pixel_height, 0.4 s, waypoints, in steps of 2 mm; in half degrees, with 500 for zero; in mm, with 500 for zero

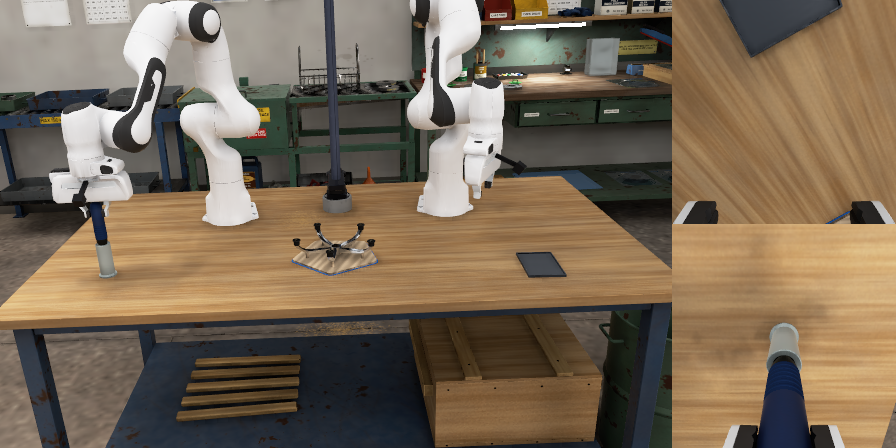R -660 549 1601, 0 100 1, -100 0 -1, 31. L 372 535 1632, 0 100 0, -49 0 -87, 80. Camera 1493, -1 36 93, 100 4 0

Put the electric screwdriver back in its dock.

R096213470500501500469 L482187479500500501500
